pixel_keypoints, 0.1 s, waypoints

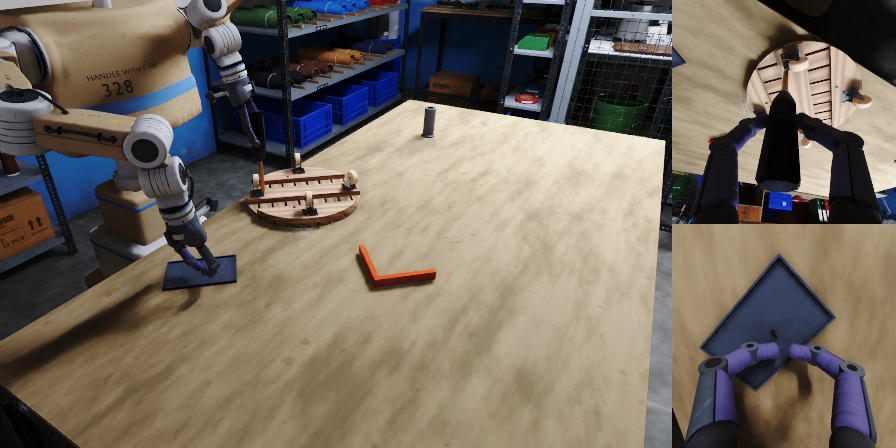R -275 99 978, 12 77 63, 80 31 -52, 8, tips 0 -13 130, 0 12 131. L -194 -212 1170, 27 85 45, 7 -48 87, 26, tips 0 20 144, 0 -22 146. Base. Camera 606, 0 -86 -51

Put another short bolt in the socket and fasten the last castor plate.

R349504500362565502372574498t500500500i500500500 L404303501422370496420376506t500469484i500546472 B500500500
